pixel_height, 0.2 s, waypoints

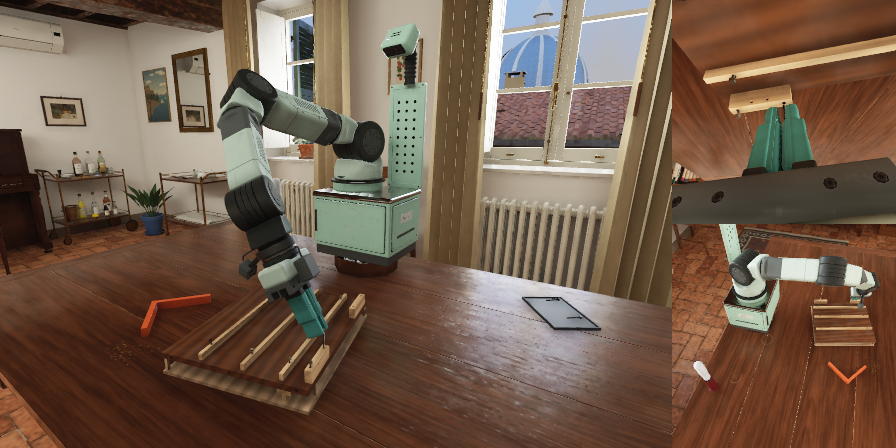R -36 308 532, 42 89 -18, 35 2 94, 7. Camera 406, 0 24 97, 100 1 0

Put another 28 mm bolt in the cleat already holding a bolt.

R315327096500500500501
